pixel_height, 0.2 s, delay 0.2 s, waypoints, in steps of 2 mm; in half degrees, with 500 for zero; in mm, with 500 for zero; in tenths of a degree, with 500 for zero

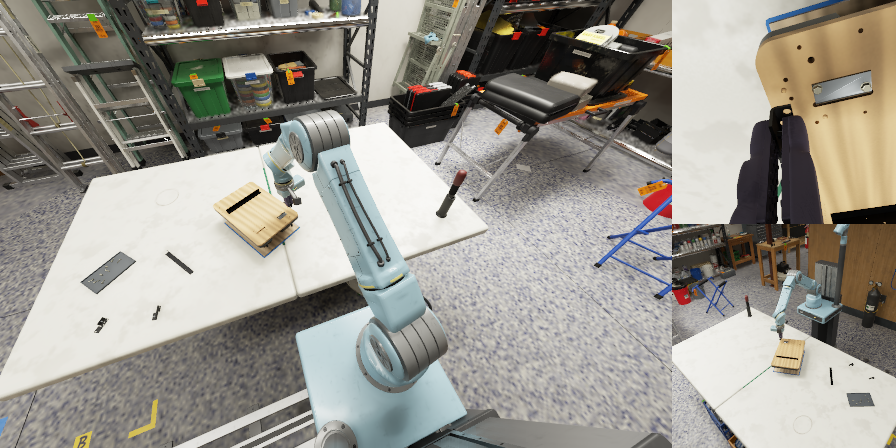R -183 628 604, -1 100 -1, -68 -1 -74, 4. Base. Camera 772, 0 78 62, 100 0 0

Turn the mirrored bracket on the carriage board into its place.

R289205062501493499496 B500501500
